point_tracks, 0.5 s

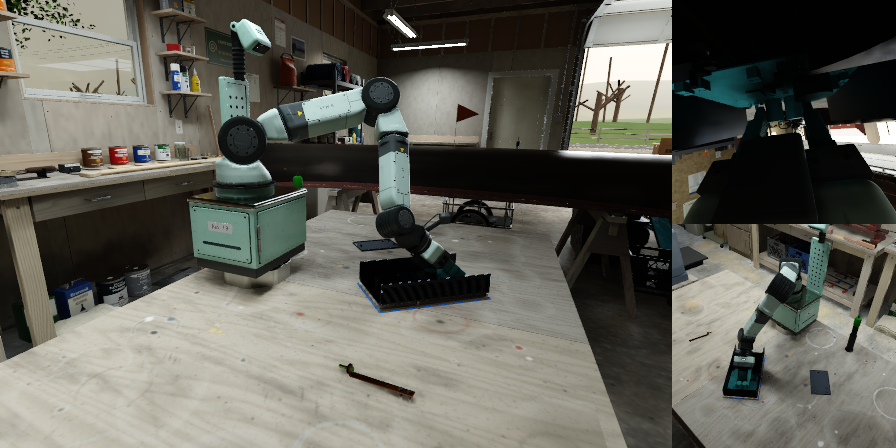R 310 123 973, 74 57 36, -25 -26 93, 50. Camera 418, 1 -97 -26
0: (422.0, 244.5, 0.930)
1: (459.2, 274.3, 0.940)
2: (444.7, 264.4, 1.005)

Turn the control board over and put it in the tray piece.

0: (422.0, 245.1, 0.930)
1: (457.9, 274.4, 0.945)
2: (445.5, 265.9, 1.001)
